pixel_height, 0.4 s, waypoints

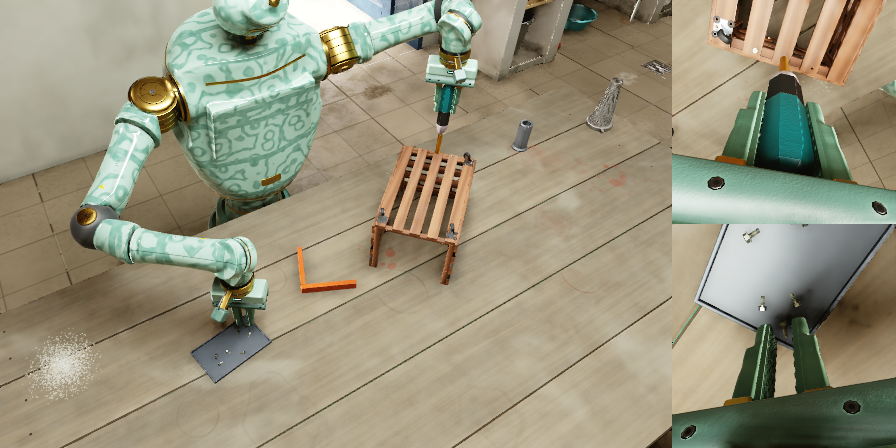R -195 1007 679, 0 100 -1, -100 0 7, 14. L 270 742 1117, 0 100 0, -97 0 23, 29. Base. Camera 1038, 0 72 70, 100 -1 0

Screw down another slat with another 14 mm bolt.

R244319030 L444107291500500501471 B500500500
